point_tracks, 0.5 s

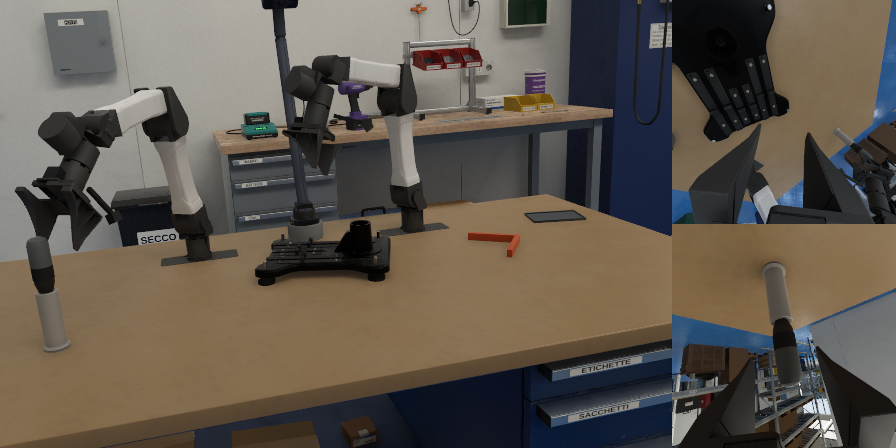R -517 38 1172, -17 85 -50, 95 2 -30, 75. L -35 -132 1444, -22 97 -12, -43 -21 -88, 54. Camera 1251, -6 -96 -26
0: (83.4, 190.5, 1.232)
1: (38.8, 242.4, 1.186)
2: (80.4, 243.8, 1.158)
10: (331.3, 117.0, 1.459)
11: (312.4, 161.3, 1.411)
12: (326.8, 170.7, 1.476)

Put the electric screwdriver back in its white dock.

0: (86.5, 189.1, 1.239)
1: (42.4, 240.7, 1.193)
2: (83.9, 242.0, 1.165)
10: (331.3, 117.0, 1.459)
11: (312.4, 161.4, 1.411)
12: (326.8, 170.7, 1.476)
